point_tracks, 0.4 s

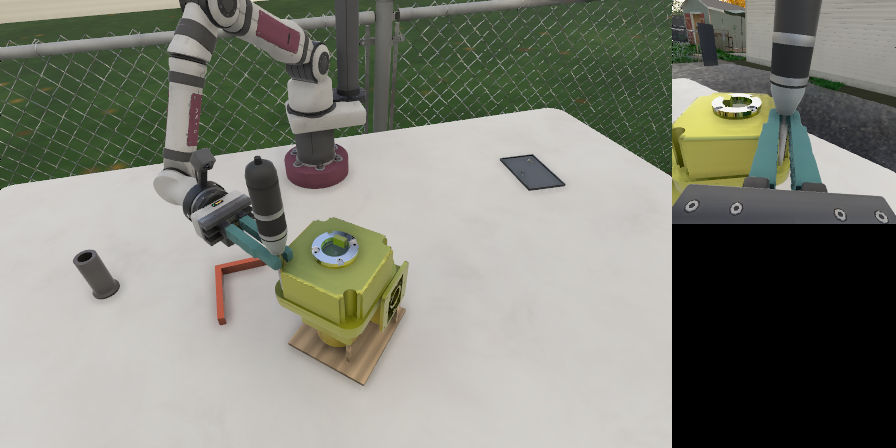R -76 42 494, 75 45 -49, -66 50 -55, 9. Camera 561, -4 -76 -65
0: (222.4, 215.1, 0.553)
1: (285.6, 249.0, 0.502)
2: (268.8, 261.3, 0.486)

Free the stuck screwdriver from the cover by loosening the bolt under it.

0: (223.5, 214.7, 0.555)
1: (284.8, 249.7, 0.503)
2: (273.4, 258.3, 0.491)
